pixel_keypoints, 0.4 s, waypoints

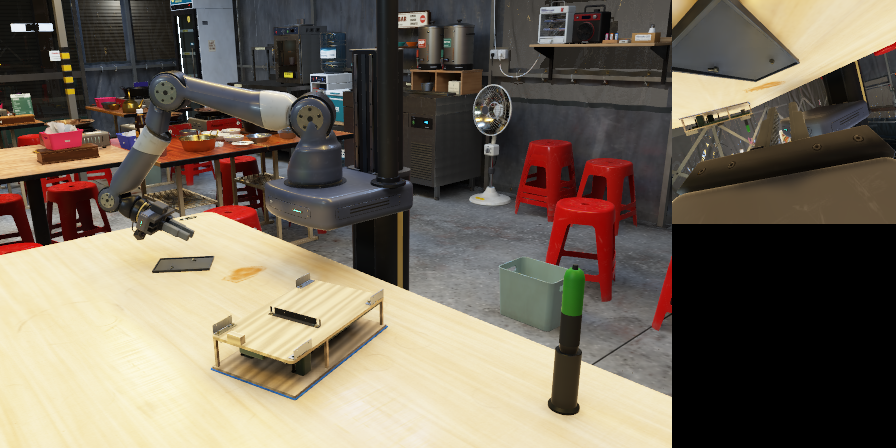R -398 27 1649, 90 43 -9, 23 -29 93, 17. Base. Camera 1332, -3 -96 -29

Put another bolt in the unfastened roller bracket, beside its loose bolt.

R316511508351543509357537508 B500500500
